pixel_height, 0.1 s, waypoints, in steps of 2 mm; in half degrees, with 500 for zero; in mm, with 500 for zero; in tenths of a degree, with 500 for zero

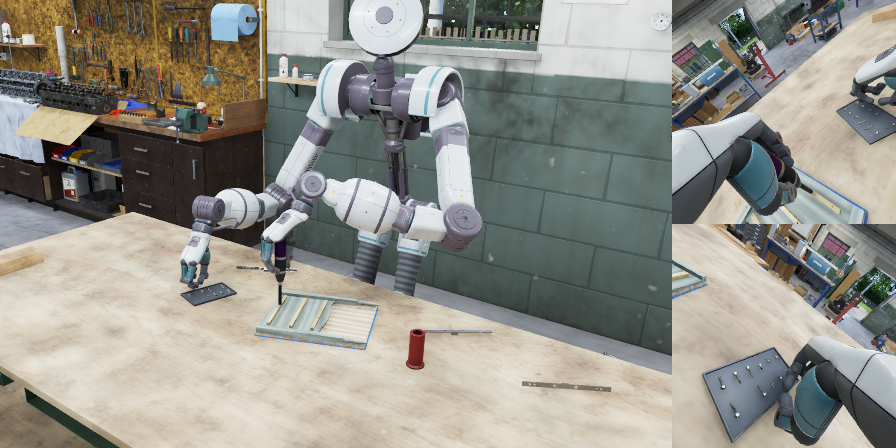R -421 832 1750, 0 100 0, -38 0 -93, 0, tips 25 44 133, 27 73 135, 9 54 93. L -148 695 1613, 2 100 1, 73 -3 69, 24, tips 22 -30 152, 35 -73 154, 10 -75 154. Base. Camera 1608, 1 33 94, 100 -3 0

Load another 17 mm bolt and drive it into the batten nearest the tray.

R196285389i500500500m500500500 L278264457501500499485t502464487i497513495m497520489 B500500500
